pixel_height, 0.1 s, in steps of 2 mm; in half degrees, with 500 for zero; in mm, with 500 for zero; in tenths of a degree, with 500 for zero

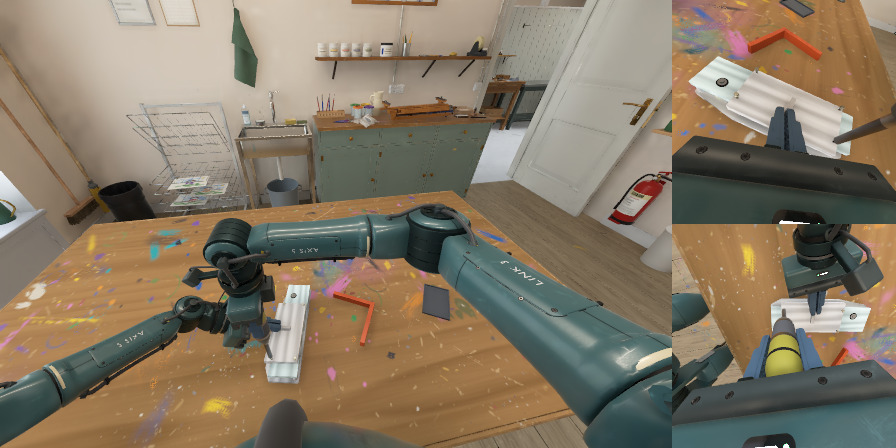R -156 440 264, -1 100 1, -21 -1 98, 34. L -160 587 340, 81 56 19, 23 1 -97, 3. Base. Camera 1404, 0 60 80, 100 0 0

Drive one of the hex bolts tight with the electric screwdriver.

R257322479500499499466 L274327404499500502504 B500500500
